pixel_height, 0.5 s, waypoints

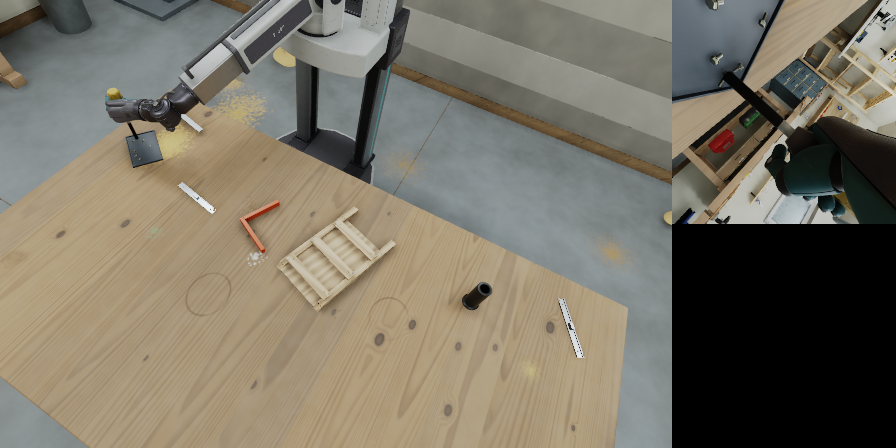R -652 825 968, -54 11 83, -82 17 -55, 0, tips 36 66 101, 19 31 73, 5 29 74, -9 26 68, -20 28 67. Base. Camera 943, 6 84 54, 100 -7 0

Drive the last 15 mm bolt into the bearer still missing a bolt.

R110096161524474494500t498503499i501499493m500500500r501501490l502501485
